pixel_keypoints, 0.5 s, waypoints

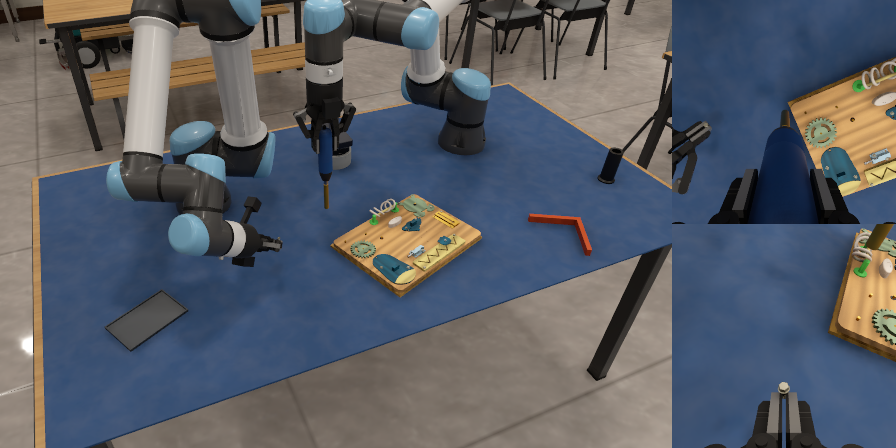R -145 47 1284, 48 9 87, 87 12 -49, 2. L -24 -182 1214, 0 77 63, 94 -21 26, 32. Camera 925, 1 -78 -63

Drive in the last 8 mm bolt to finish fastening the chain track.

R419518534454512521459514523 L470314499476389494467390503
